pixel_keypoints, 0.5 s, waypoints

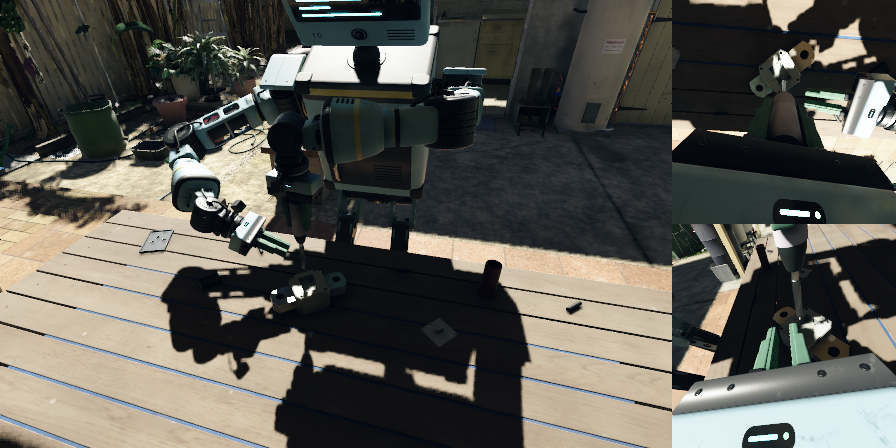R -131 62 922, 91 41 5, -20 55 -81, 17. L -84 -3 831, 4 83 56, -90 -22 39, 33. Base. Camera 690, -4 -83 -55

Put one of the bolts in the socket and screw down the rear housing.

R372487530412521557408534558 L452442525450508521466514525 B500500500
